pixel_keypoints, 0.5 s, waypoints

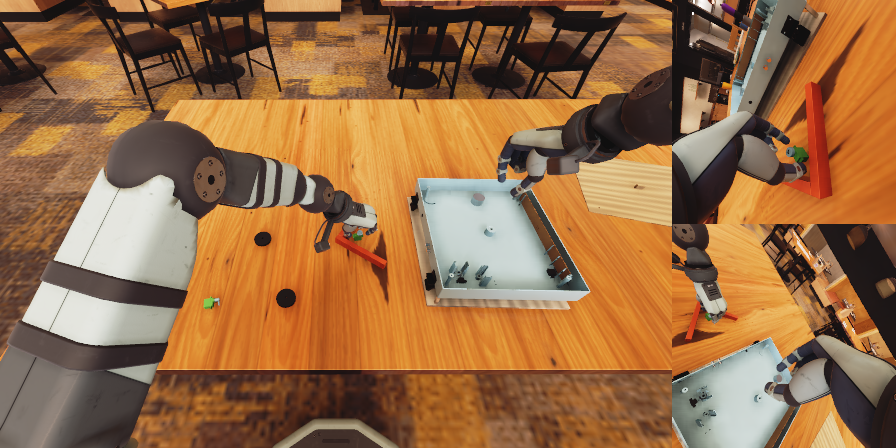R 271 -64 460, 0 64 77, -26 -74 62, 10, tips 12 23 104, 13 55 105, 6 37 62, -8 34 55. L 54 22 695, -3 43 90, -99 11 -9, 20, tips 12 -17 105, 12 -62 106, 5 -36 62, -8 -34 56. Base. Head 0 50. Camera 575, 0 -64 -77

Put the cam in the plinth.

R714330500678449496664427503t500499500i500501500m500500500r500500500 L526480517515516516527513514t500494500i500506500m500500500r500500499 B500501500 E500502
